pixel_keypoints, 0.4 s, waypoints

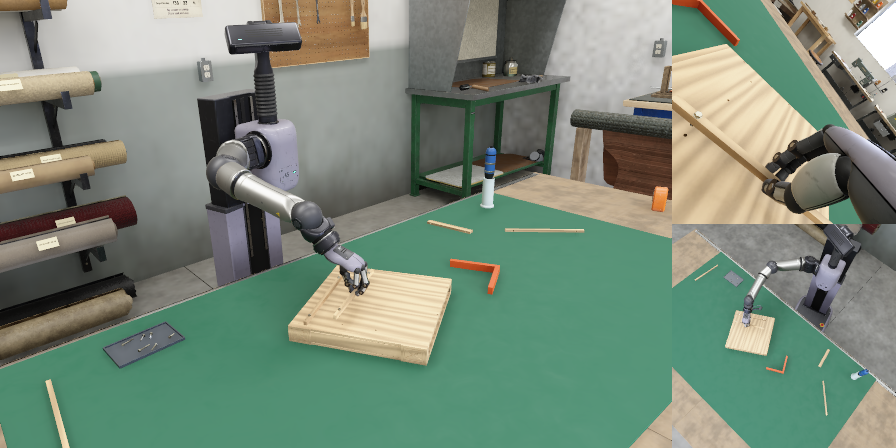R 45 149 1199, 11 91 41, 87 11 -48, 4, tips 13 29 104, 20 45 106, 5 47 105, -8 35 50. Base. Camera 654, -4 -93 -37

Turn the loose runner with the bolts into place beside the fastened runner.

R514534500516602499523604502t501505499i500497500m500499500r500500500 B500500500
